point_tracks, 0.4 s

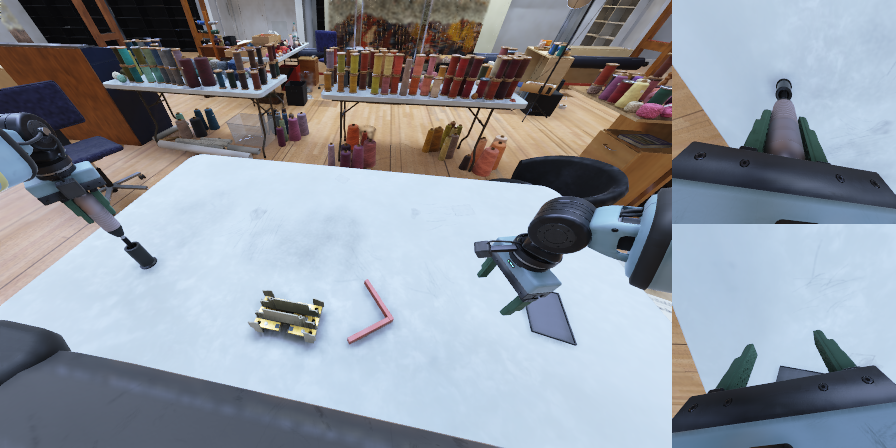R 353 148 497, 0 71 71, -9 -71 70, 80. L -612 -27 578, 0 71 71, 66 -53 53, 36. Base. Head 10 45. Camera 609, 0 -71 -71
0: (526.7, 257.3, 0.412)
1: (508.3, 311.8, 0.461)
2: (481.7, 270.4, 0.532)
10: (57.7, 172.2, 0.494)
11: (111.1, 207.3, 0.593)
12: (84.6, 218.2, 0.564)
base: (0.000, 0.000, 0.000)
head: (0.174, 0.787)

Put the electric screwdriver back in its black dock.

0: (526.9, 257.4, 0.411)
1: (508.5, 311.8, 0.461)
2: (481.8, 270.5, 0.531)
10: (72.6, 187.6, 0.522)
11: (113.6, 221.9, 0.612)
12: (104.6, 225.9, 0.601)
